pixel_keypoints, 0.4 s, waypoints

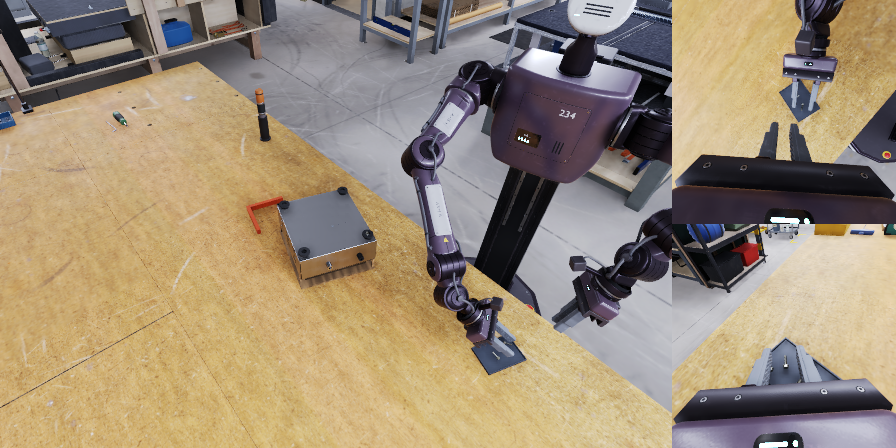R 438 306 1048, 76 63 18, -38 65 -66, 34. L 492 217 908, -42 69 59, 28 -51 81, 15. Base. Camera 1748, 0 -71 -70

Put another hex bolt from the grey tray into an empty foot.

R638638501671666501669693501 L765597500 B500500500
